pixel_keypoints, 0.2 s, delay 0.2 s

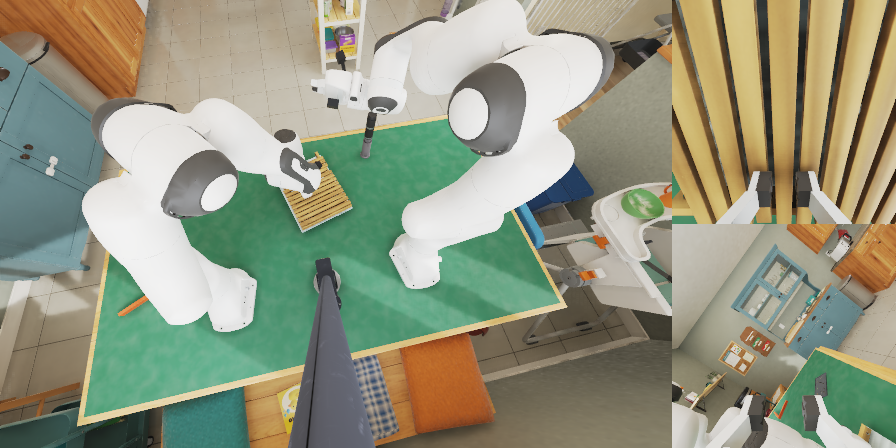R -65 -440 715, -99 -15 -6, -2 -24 97, 30. L -155 -173 956, 1 36 93, 47 82 -32, 19. Camera 887, 0 -36 -93

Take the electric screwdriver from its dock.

R515304500478289500479297500 L456408477465441477459427482
